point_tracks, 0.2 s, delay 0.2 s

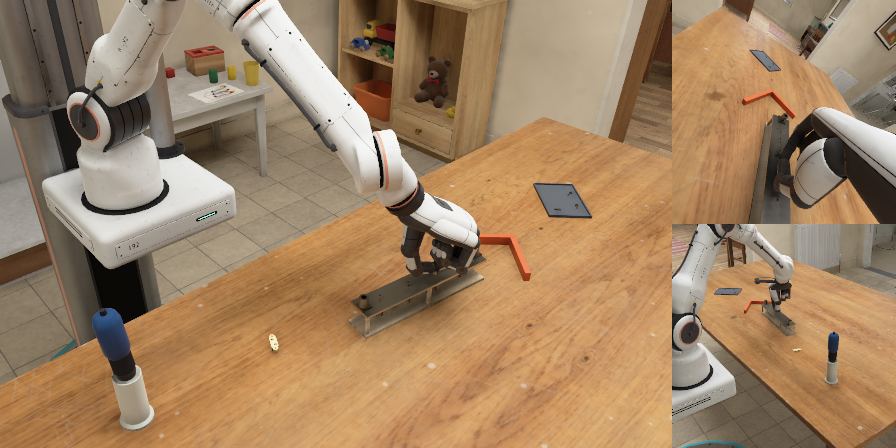R 174 90 1079, -2 83 56, 96 -15 26, 0, tips 25 59 154, 27 75 156, 9 63 92, -14 60 82, -30 58 74. Base. Camera 717, 1 -84 -55
0: (439.7, 217.4, 1.012)
1: (426.8, 274.1, 1.076)
2: (437.0, 272.2, 1.082)
3: (0.025, 0.059, 0.154)
4: (0.027, 0.075, 0.156)
5: (0.009, 0.063, 0.092)
6: (-0.014, 0.060, 0.082)
7: (-0.030, 0.058, 0.074)
base: (0.000, 0.000, 0.000)

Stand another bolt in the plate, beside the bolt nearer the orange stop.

0: (440.1, 211.7, 1.007)
1: (426.9, 269.0, 1.071)
2: (437.4, 267.1, 1.077)
3: (0.025, 0.062, 0.153)
4: (0.028, 0.072, 0.155)
7: (-0.030, 0.059, 0.074)
